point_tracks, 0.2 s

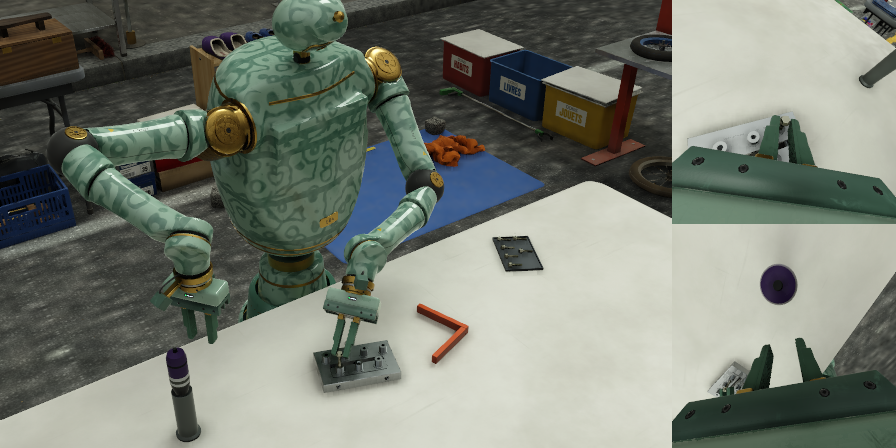R -251 205 1431, 2 84 53, -94 -17 30, 32. L 10 260 1566, -25 93 -27, -96 -20 21, 13. Base. Camera 1132, -1 -84 -54
0: (193.9, 281.0, 1.367)
1: (213.6, 335.4, 1.424)
2: (189.0, 329.5, 1.439)
10: (354.3, 294.0, 1.599)
11: (332.3, 348.0, 1.570)
12: (347.9, 351.7, 1.563)
base: (0.000, 0.000, 0.000)

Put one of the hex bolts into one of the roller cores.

0: (193.9, 280.9, 1.367)
1: (213.7, 335.4, 1.424)
2: (189.1, 329.4, 1.439)
10: (354.0, 294.3, 1.599)
11: (335.1, 349.1, 1.569)
12: (344.5, 351.4, 1.565)
